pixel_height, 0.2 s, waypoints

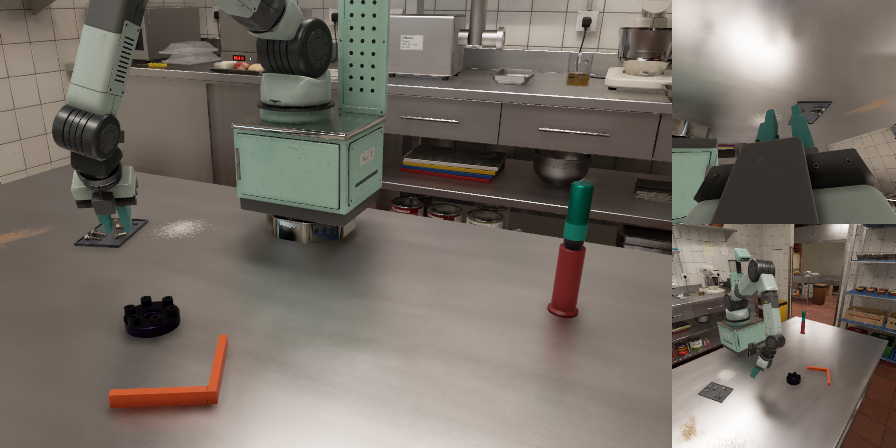R -393 385 996, -8 86 51, -98 1 -17, 22. Camera 480, 0 36 93, 100 0 0

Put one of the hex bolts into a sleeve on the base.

R113213081520530501500
